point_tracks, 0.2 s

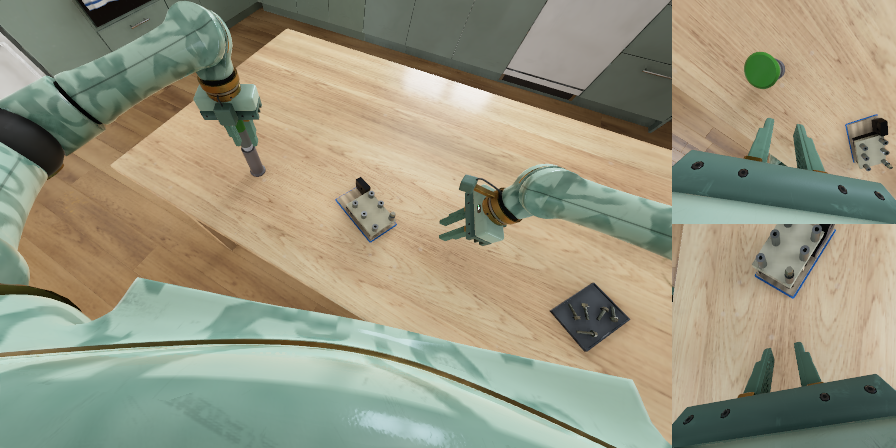R 261 12 572, -39 32 87, 20 -89 42, 29. L -210 -197 563, 0 46 89, 100 0 0, 29. Base. Camera 602, 0 -46 -89
0: (493.4, 209.7, 0.468)
1: (444.9, 237.6, 0.562)
2: (445.2, 219.0, 0.583)
10: (223.5, 90.0, 0.456)
11: (255.3, 138.6, 0.563)
12: (234.4, 138.7, 0.563)
base: (0.000, 0.000, 0.000)

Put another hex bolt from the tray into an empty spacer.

0: (506.5, 216.3, 0.459)
1: (457.3, 243.3, 0.556)
2: (459.8, 225.0, 0.577)
10: (223.6, 89.9, 0.456)
11: (255.3, 138.6, 0.562)
12: (234.4, 138.6, 0.563)
